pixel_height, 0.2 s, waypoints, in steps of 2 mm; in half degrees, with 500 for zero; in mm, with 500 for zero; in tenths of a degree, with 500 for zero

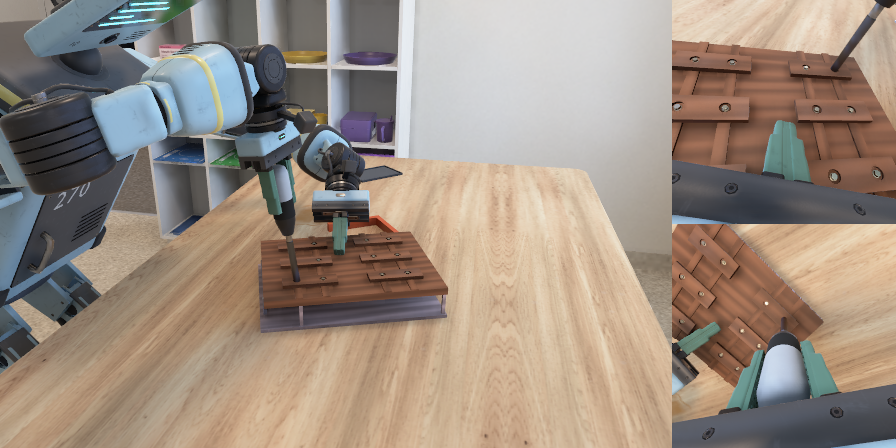R -89 315 869, 15 99 1, -43 7 -90, 36. L 3 454 995, -5 55 -84, -100 3 8, 0. Base. Camera 1286, 0 38 93, 100 1 0

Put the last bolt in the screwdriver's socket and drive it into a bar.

R278201487500501501490 L336260401508500502500 B500500500
